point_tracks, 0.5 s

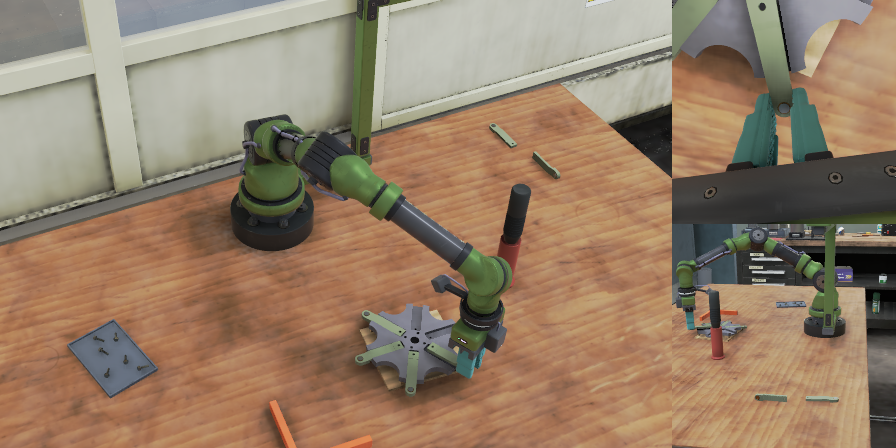R 228 241 1581, -4 73 68, 61 -52 60, 17. Camera 1290, 3 -73 -68
0: (478.2, 316.9, 1.499)
1: (462.5, 369.9, 1.570)
2: (473.8, 356.6, 1.592)

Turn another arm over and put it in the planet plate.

0: (478.8, 317.4, 1.501)
1: (464.6, 368.6, 1.575)
2: (473.0, 358.7, 1.591)
